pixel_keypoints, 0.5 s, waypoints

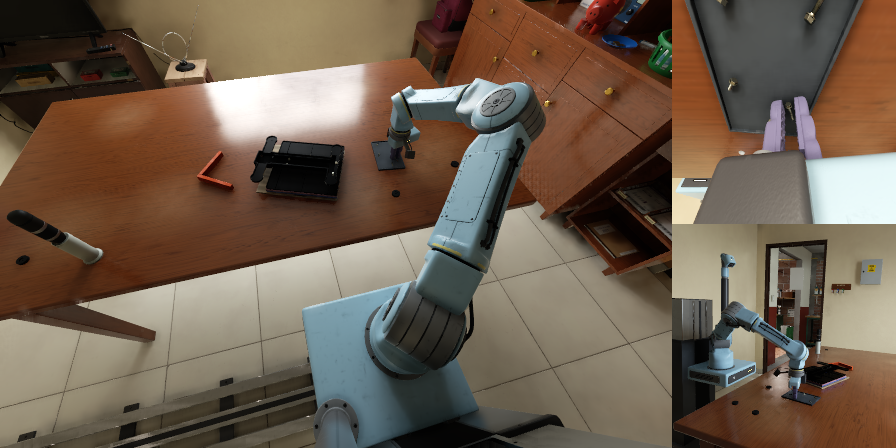R 208 -245 900, 1 54 84, 89 -39 24, 11. Base. Camera 643, 0 -54 -84

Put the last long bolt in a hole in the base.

R564354499554398500559395498 B500500500
